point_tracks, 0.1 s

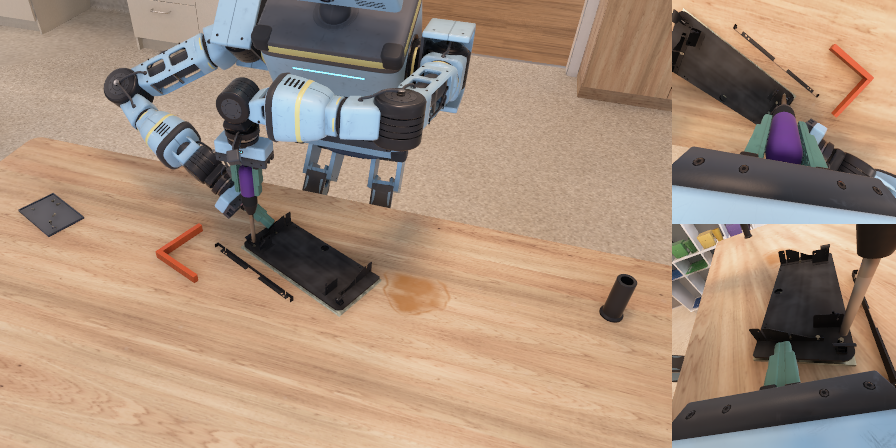R -165 -6 1414, 75 66 4, -46 57 -68, 0. L -189 -79 1257, -1 76 64, -95 -20 23, 34. Base. Camera 942, 1 -76 -65
0: (229.7, 188.0, 1.408)
1: (269.4, 218.3, 1.421)
2: (265.0, 223.0, 1.407)
10: (242.2, 138.7, 1.180)
11: (235.9, 184.0, 1.263)
12: (259.0, 188.8, 1.251)
base: (0.000, 0.000, 0.000)

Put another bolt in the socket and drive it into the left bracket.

0: (229.9, 188.9, 1.410)
1: (269.5, 219.3, 1.423)
2: (265.0, 224.0, 1.409)
10: (243.5, 128.2, 1.154)
11: (238.0, 175.1, 1.237)
12: (257.6, 179.4, 1.227)
